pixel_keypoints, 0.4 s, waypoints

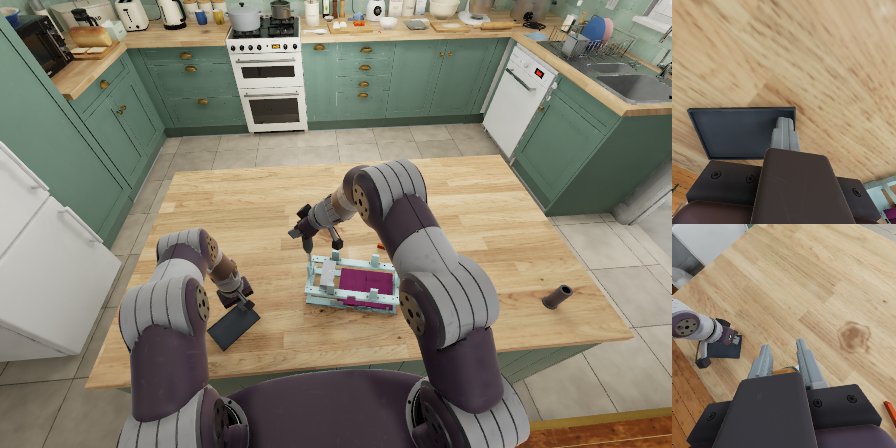R -115 15 864, -55 24 80, 52 -65 56, 35. L -318 278 983, 0 65 76, 81 -45 38, 0. Base. Camera 953, 0 -64 -76

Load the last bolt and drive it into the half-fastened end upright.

R481490499456513502465498496 L399598496410620496405625496 B500500500
